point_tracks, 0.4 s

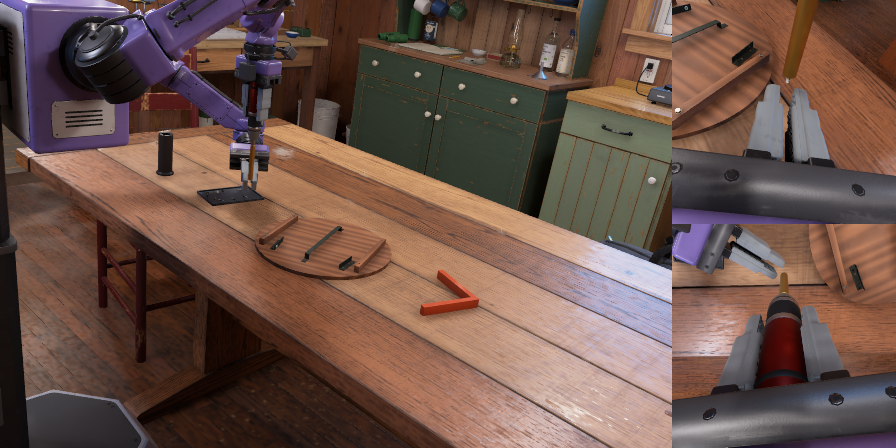R -181 -249 1505, -12 91 39, 81 31 -50, 31. L -205 -99 1593, 10 69 -72, -98 -5 -18, 10. Base. Camera 639, 12 -92 -38
0: (258.1, 58.1, 1.458)
1: (245.8, 109.5, 1.518)
2: (262.8, 114.8, 1.492)
10: (248.2, 150.6, 1.680)
11: (242.4, 181.1, 1.591)
12: (255.0, 181.8, 1.596)
base: (0.000, 0.000, 0.000)

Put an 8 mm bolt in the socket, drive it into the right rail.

0: (263.5, 61.1, 1.445)
1: (256.1, 114.5, 1.496)
2: (262.8, 116.6, 1.486)
10: (248.6, 143.9, 1.703)
11: (242.3, 180.9, 1.633)
12: (254.3, 179.2, 1.631)
